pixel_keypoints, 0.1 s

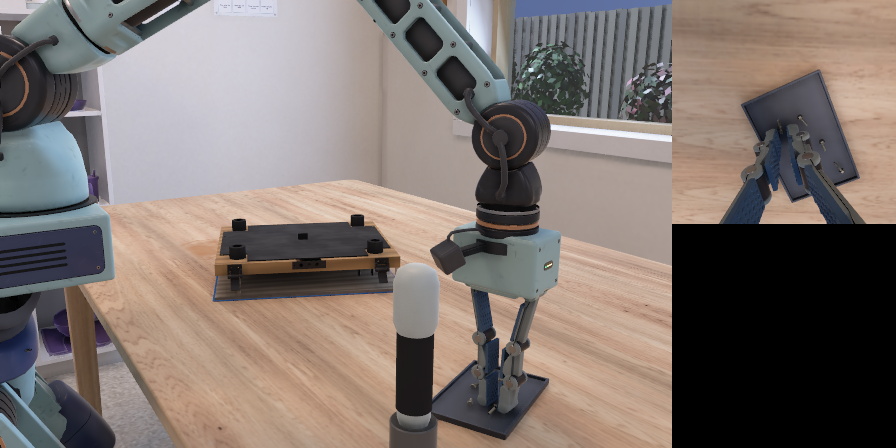R 179 182 727, 1 97 24, -73 -15 66, 11. Base. Camera 375, -1 -97 -24

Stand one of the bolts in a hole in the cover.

R666592500675754498647738502 B500500500
